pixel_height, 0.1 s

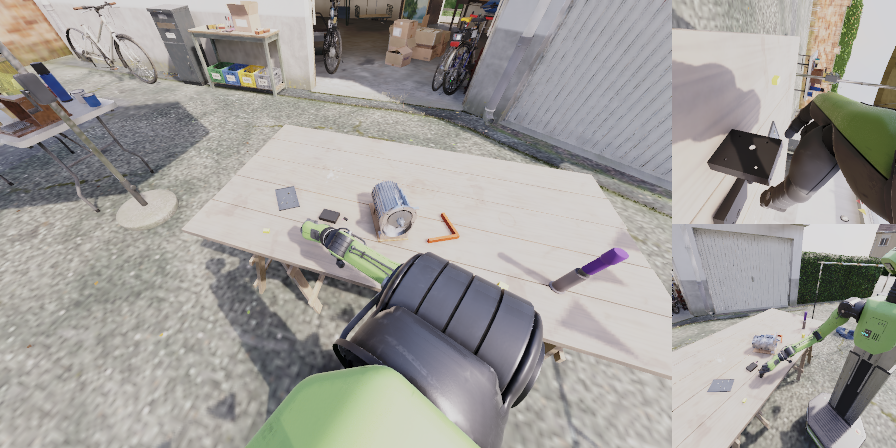R -74 654 539, 6 53 85, -100 -1 8, 49, tips 15 3 124, 15 90 125, 6 44 74, -10 41 66. Base. Head -48 50. Camera 740, 0 77 64, 100 0 0

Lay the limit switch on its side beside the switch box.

R315222103500501500501t500500500i500500500m500500500r500500500 B500500500 E500500
